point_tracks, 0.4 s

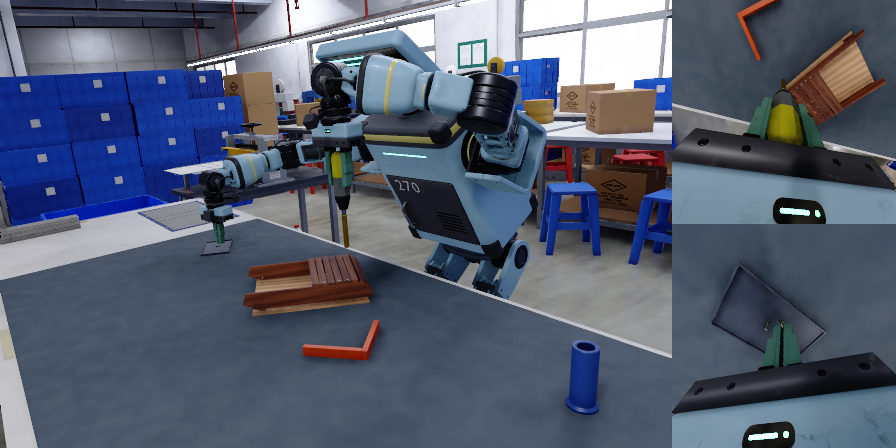R -401 55 1720, 8 96 27, 84 8 -53, 2. L 9 -95 1064, 8 96 26, -66 -15 73, 33. Base. Camera 513, -8 -96 -27
0: (214.5, 205.2, 1.687)
1: (217.2, 238.4, 1.725)
2: (221.8, 239.0, 1.714)
10: (334.8, 122.3, 1.032)
11: (331.0, 177.9, 1.083)
12: (347.6, 180.0, 1.044)
base: (0.000, 0.000, 0.000)

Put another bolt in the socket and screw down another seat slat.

0: (222.5, 196.7, 1.640)
1: (224.8, 231.9, 1.669)
2: (231.8, 231.2, 1.666)
10: (334.9, 121.7, 1.032)
11: (335.9, 178.0, 1.071)
12: (342.6, 178.8, 1.056)
